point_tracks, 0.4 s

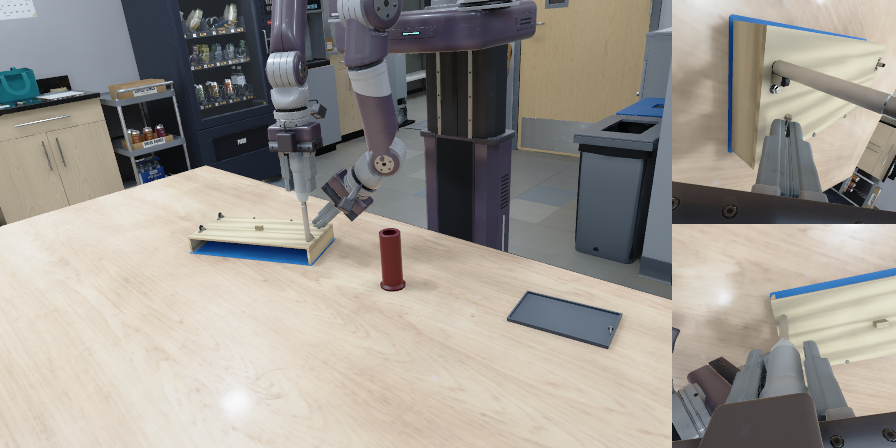R -72 -80 1029, 9 92 38, -92 -7 39, 36. L -33 -8 1112, -60 55 58, -67 -74 1, 2. Base. Camera 487, -10 -92 -39
0: (292.7, 124.6, 0.983)
1: (312.1, 184.0, 1.018)
2: (287.6, 182.9, 1.040)
10: (353.8, 187.0, 1.043)
11: (316.4, 215.8, 1.112)
12: (323.1, 223.1, 1.112)
base: (0.000, 0.000, 0.000)

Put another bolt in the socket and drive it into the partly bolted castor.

0: (293.2, 127.0, 0.986)
1: (304.5, 185.8, 1.027)
2: (295.7, 185.4, 1.035)
10: (353.7, 187.1, 1.042)
11: (316.6, 216.2, 1.112)
12: (322.8, 223.0, 1.112)
